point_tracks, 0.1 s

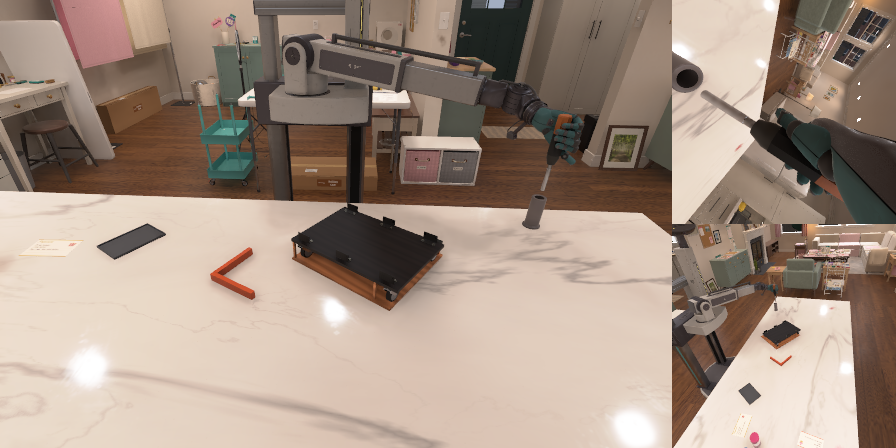R 563 -182 916, -30 70 -64, 95 22 -21, 0, tips 65 96 79, 21 44 87, 5 35 80, -11 31 76, -28 39 72. Base. Camera 573, -1 -86 -52
0: (557.3, 124.1, 0.993)
1: (557.0, 149.0, 0.918)
2: (565.6, 150.5, 0.914)
3: (0.065, 0.096, 0.079)
4: (0.021, 0.044, 0.087)
5: (0.005, 0.035, 0.080)
6: (-0.011, 0.031, 0.076)
7: (-0.028, 0.039, 0.072)
base: (0.000, 0.000, 0.000)

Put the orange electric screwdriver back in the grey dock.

0: (557.1, 125.0, 1.001)
1: (556.5, 150.0, 0.926)
2: (565.1, 151.5, 0.922)
3: (0.064, 0.095, 0.080)
4: (0.021, 0.042, 0.080)
5: (0.005, 0.034, 0.074)
6: (-0.011, 0.031, 0.070)
7: (-0.028, 0.039, 0.069)
